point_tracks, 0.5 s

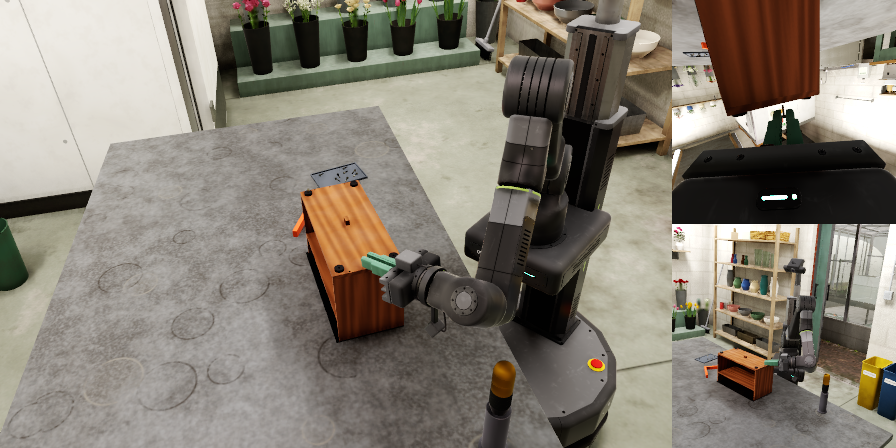R 64 68 1030, -69 -25 67, -70 46 -55, 6. Base. Camera 867, -8 -81 -59
0: (421.3, 280.9, 0.949)
1: (374.3, 256.5, 1.037)
2: (365.0, 263.4, 1.022)
base: (0.000, 0.000, 0.000)

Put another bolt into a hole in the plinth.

0: (421.3, 283.4, 0.952)
1: (373.4, 259.7, 1.039)
2: (366.2, 265.0, 1.028)
